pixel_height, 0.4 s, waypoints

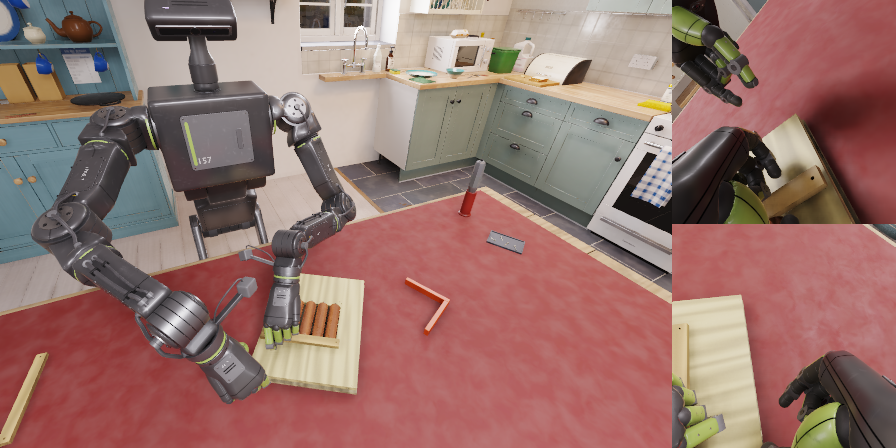R -143 588 333, -6 86 51, 69 40 -60, 22, tips 15 21 124, 15 73 126, 6 44 74, -10 40 66, -22 40 59. L -116 652 448, 1 100 -2, 10 2 99, 22, tips 16 -21 107, 17 -72 108, 6 -44 74, -10 -40 66, -21 -39 59. Base. Camera 681, 2 58 81, 100 -3 0

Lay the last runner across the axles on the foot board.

R252366093500500500501t500500500i500500500m500500500r500500500l500500500 L276324071500500500501i500500500m500500500r500500499l500500500
